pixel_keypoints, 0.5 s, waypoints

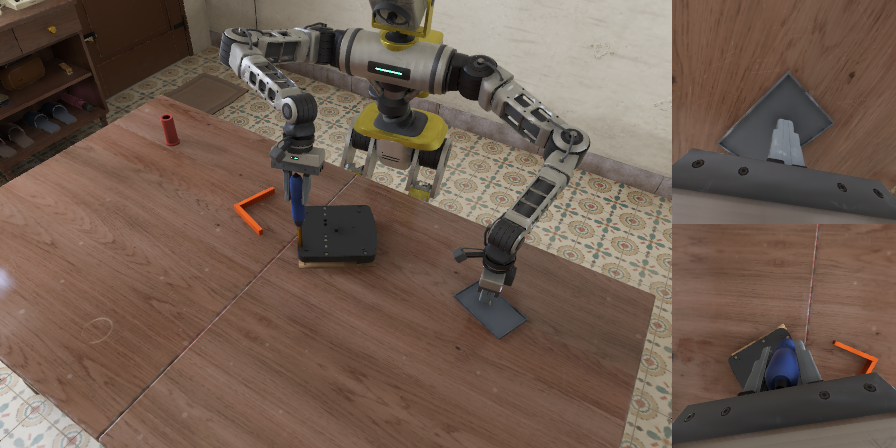R -91 -63 1169, -7 86 50, -96 -19 19, 30. L 355 173 1205, -1 71 71, 39 -65 65, 0. Base. Camera 1748, 1 -71 -70

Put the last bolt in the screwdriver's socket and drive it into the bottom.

R462388502464461505456458500 L664562498654604500652616496 B500500500
